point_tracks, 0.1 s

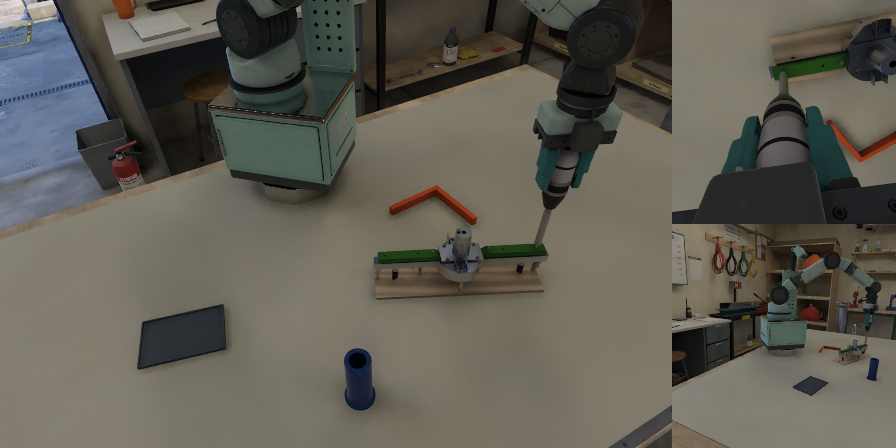R 343 -71 695, 8 73 68, -100 6 6, 37. Camera 670, -7 -73 -68
0: (579.6, 106.4, 0.613)
1: (576.3, 175.7, 0.693)
2: (538.7, 178.1, 0.696)

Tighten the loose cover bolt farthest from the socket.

0: (581.4, 107.2, 0.612)
1: (573.6, 177.0, 0.692)
2: (542.7, 178.7, 0.694)
